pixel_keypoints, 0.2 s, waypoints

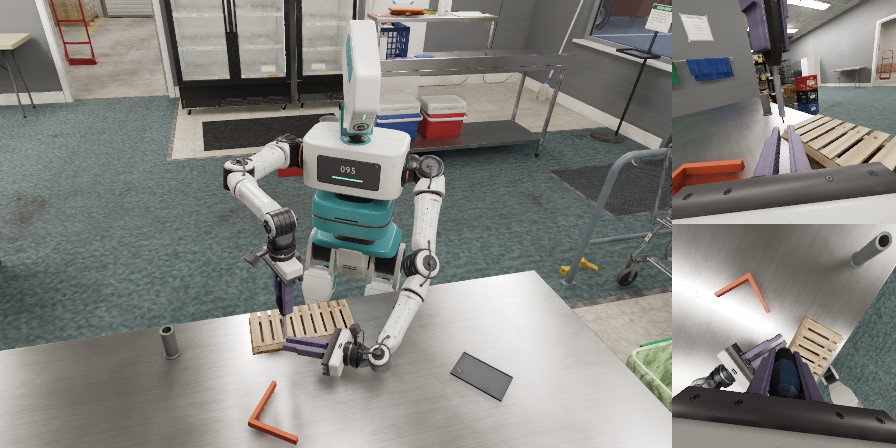R -136 213 1169, -3 84 55, -55 -47 69, 30. L -131 334 1242, -95 -8 29, 29 -52 80, 14. Base. Camera 1035, 3 -83 -55

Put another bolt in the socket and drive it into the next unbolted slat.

R444560507448616516444610498 L496688498 B500500500
